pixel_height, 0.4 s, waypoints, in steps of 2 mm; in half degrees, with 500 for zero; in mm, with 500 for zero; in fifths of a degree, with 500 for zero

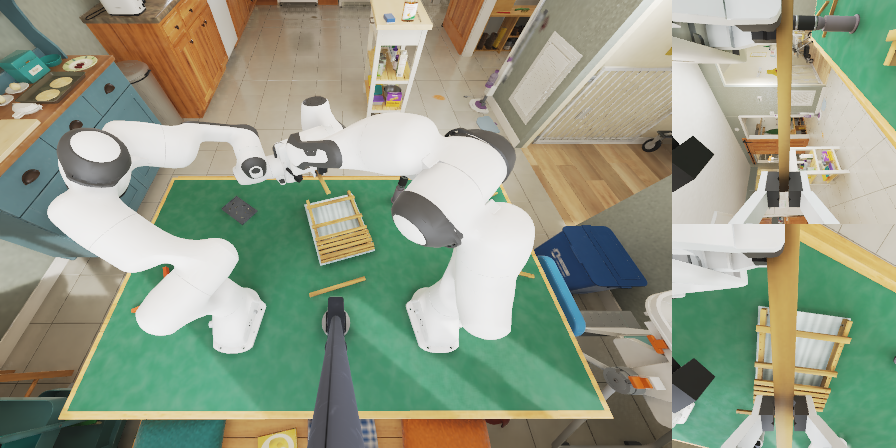R -67 653 607, -3 100 -2, 92 3 40, 15. L -122 667 701, 92 3 39, -3 100 -2, 7. Head 0 60. Camera 1656, 0 87 50, 100 0 0

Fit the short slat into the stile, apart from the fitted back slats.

R318172502500500500496 L306157495500500500523 E500500
